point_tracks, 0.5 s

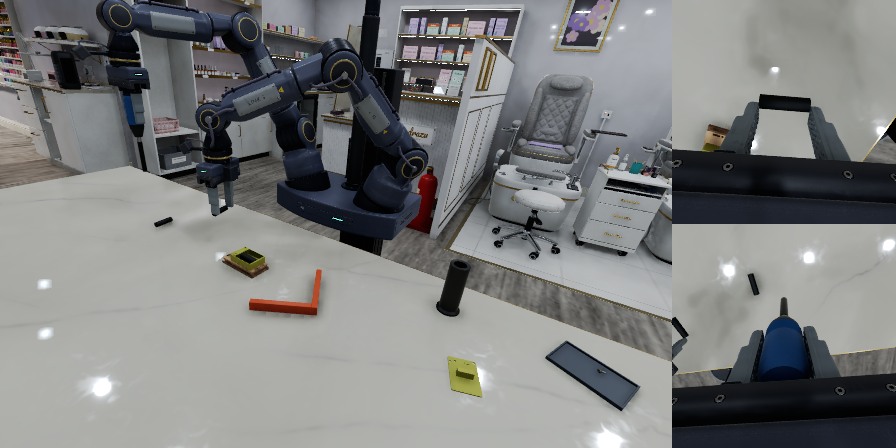R -524 -277 831, -8 90 43, -82 -31 49, 37. L -299 -48 840, -6 90 42, 32 -38 87, 48. Base. Camera 1192, 8 -90 -43
0: (124.7, 65.4, 0.779)
1: (139.8, 118.2, 0.817)
2: (128.6, 115.1, 0.845)
10: (217.3, 160.0, 0.789)
11: (229.4, 200.8, 0.869)
12: (213.2, 209.4, 0.810)
base: (0.000, 0.000, 0.000)

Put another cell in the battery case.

0: (124.9, 64.9, 0.779)
1: (136.1, 116.7, 0.826)
2: (132.2, 115.6, 0.835)
10: (227.8, 168.1, 0.717)
11: (231.6, 211.2, 0.796)
12: (233.2, 222.0, 0.744)
